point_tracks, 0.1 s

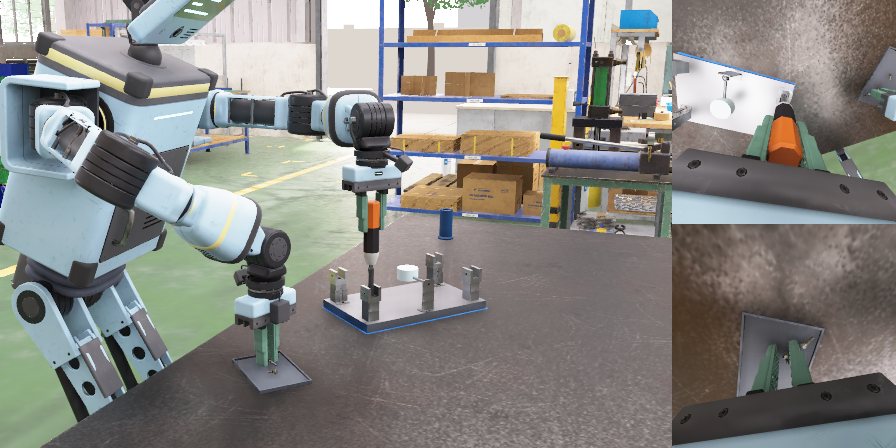R -125 242 1369, 0 98 22, 63 -17 75, 15. L 71 1 1505, 0 98 22, -86 11 -50, 30. Base. Camera 558, 0 -97 -22
0: (264.7, 293.0, 1.343)
1: (259.3, 358.9, 1.356)
2: (272.9, 353.0, 1.382)
10: (370.9, 164.2, 1.478)
11: (360.0, 225.2, 1.492)
12: (380.7, 222.3, 1.517)
base: (0.000, 0.000, 0.000)

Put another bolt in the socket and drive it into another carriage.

0: (265.3, 293.6, 1.343)
1: (259.9, 359.5, 1.356)
2: (273.4, 353.6, 1.383)
10: (370.7, 167.7, 1.481)
11: (366.3, 227.7, 1.501)
12: (374.6, 226.6, 1.511)
